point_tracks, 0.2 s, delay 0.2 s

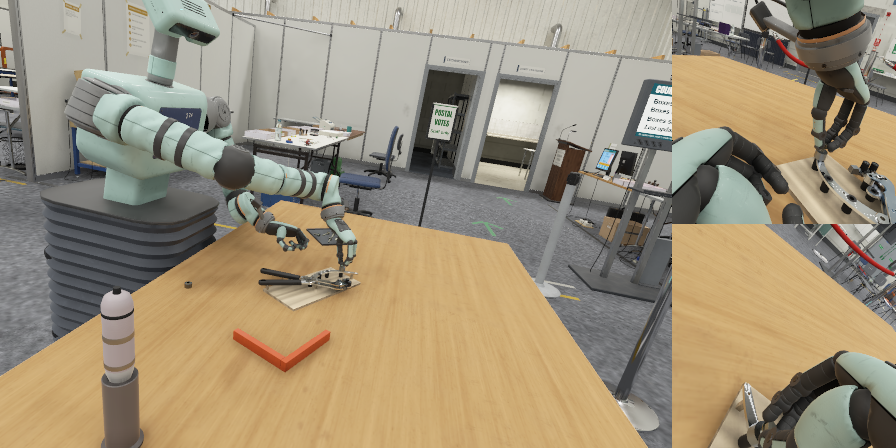R 18 100 1014, -13 94 31, 61 32 -73, 3, tips 12 32 104, 20 48 105, 5 46 104. L -104 74 1033, 40 76 -52, -83 6 -55, 5, tips 15 -27 90, 15 -52 91, 5 -37 62. Base. Camera 449, 14 -94 -30
0: (348.4, 217.8, 0.977)
1: (339.3, 258.8, 1.022)
2: (344.5, 262.2, 1.006)
3: (0.012, 0.032, 0.104)
4: (0.020, 0.048, 0.105)
5: (0.005, 0.046, 0.104)
10: (282.3, 217.2, 1.095)
11: (292.6, 250.8, 1.026)
12: (300.8, 250.0, 1.040)
13: (0.015, -0.027, 0.090)
14: (0.015, -0.052, 0.091)
15: (0.005, -0.037, 0.062)
base: (0.000, 0.000, 0.000)

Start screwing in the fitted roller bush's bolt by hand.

0: (348.5, 218.1, 0.978)
1: (338.7, 258.9, 1.024)
2: (344.7, 262.7, 1.005)
3: (0.012, 0.030, 0.104)
4: (0.020, 0.050, 0.105)
5: (0.005, 0.048, 0.104)
10: (282.3, 217.2, 1.095)
11: (292.7, 250.9, 1.026)
12: (300.8, 250.0, 1.040)
